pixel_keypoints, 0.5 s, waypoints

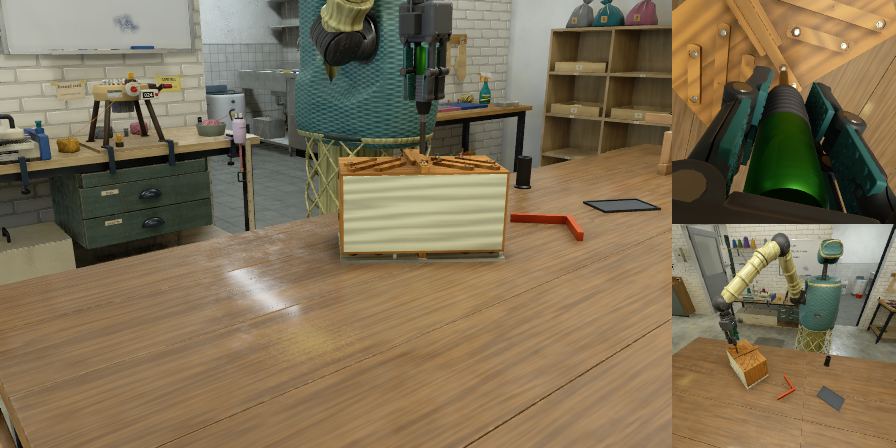R 158 -241 1054, 3 95 31, 68 21 -70, 29. Base. Camera 387, -1 -96 -29

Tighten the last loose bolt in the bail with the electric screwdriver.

R589208509583311499591312517 B500500500
